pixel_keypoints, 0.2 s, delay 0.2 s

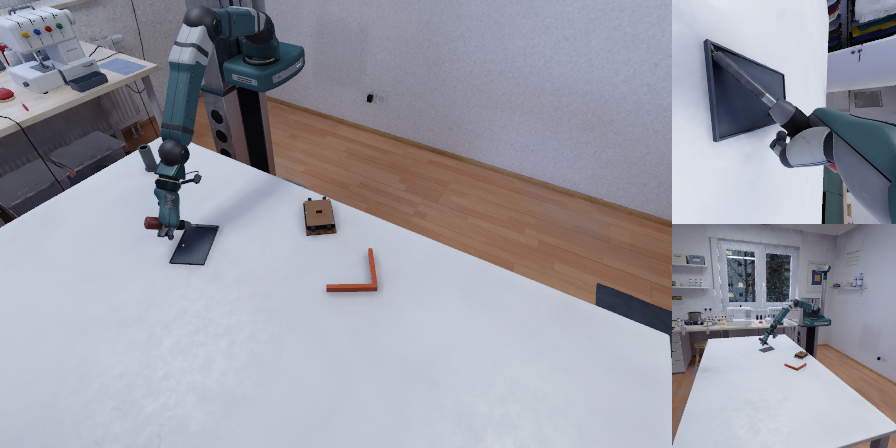R -494 33 1009, -54 69 48, 39 72 -58, 0, tips 35 65 102, 20 40 65, 5 40 64. Base. Camera 780, 2 -70 -71

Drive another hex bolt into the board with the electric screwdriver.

R342477490326517489328525491t500501500i501509494m500505497 B500500500
